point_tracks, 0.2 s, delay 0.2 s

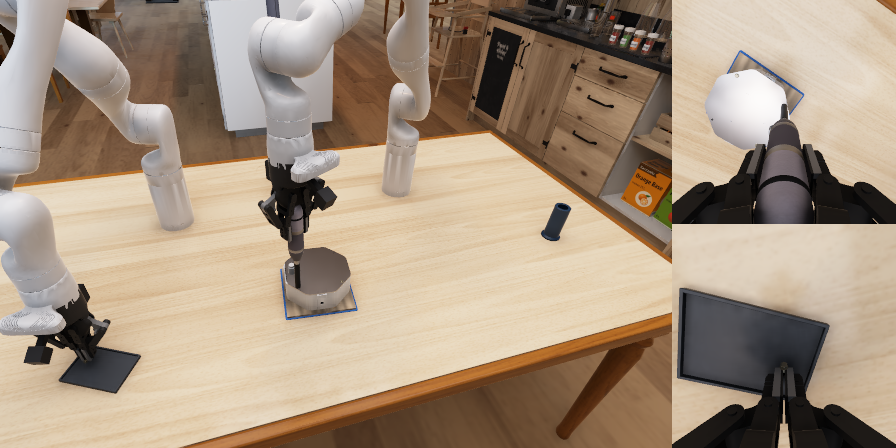R -469 233 740, -2 80 61, -100 1 -6, 1. L -76 2 735, -2 79 61, -71 42 -57, 32. Camera 1438, 2 -79 -61
0: (58.1, 305.1, 0.667)
1: (89.7, 348.0, 0.740)
2: (77.8, 348.4, 0.739)
10: (290.6, 167.0, 0.662)
11: (282.7, 230.0, 0.720)
12: (304.4, 218.1, 0.750)

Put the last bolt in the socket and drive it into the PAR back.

0: (63.0, 287.5, 0.653)
1: (100.2, 330.8, 0.729)
2: (88.5, 333.2, 0.726)
10: (290.1, 157.3, 0.652)
11: (284.3, 220.8, 0.713)
12: (302.1, 211.3, 0.737)
